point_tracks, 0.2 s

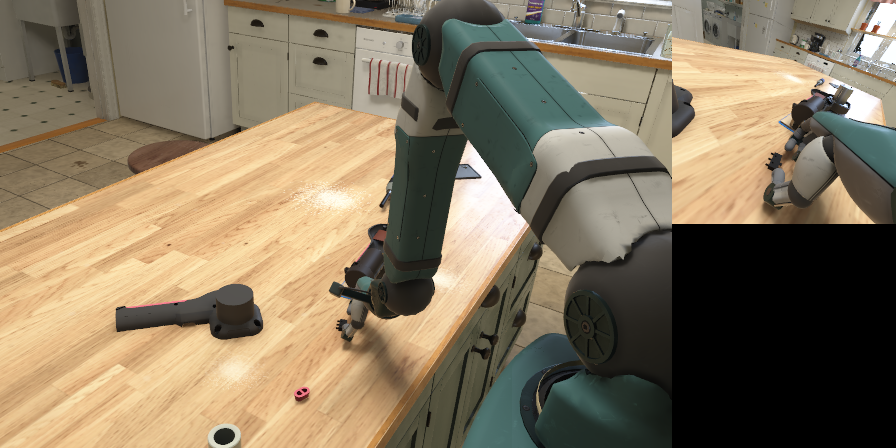R 19 178 1031, -42 73 54, 17 -52 84, 19, tips 17 23 106, 17 71 108, 6 44 74. Base. Camera 653, 4 -88 -47
0: (376.7, 277.0, 0.966)
1: (344.1, 330.2, 1.015)
2: (347.4, 315.6, 1.047)
3: (0.017, 0.023, 0.106)
4: (0.017, 0.071, 0.108)
5: (0.006, 0.044, 0.074)
base: (0.000, 0.000, 0.000)

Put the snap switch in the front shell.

0: (371.4, 282.4, 0.974)
1: (339.9, 335.6, 1.022)
2: (343.0, 320.8, 1.055)
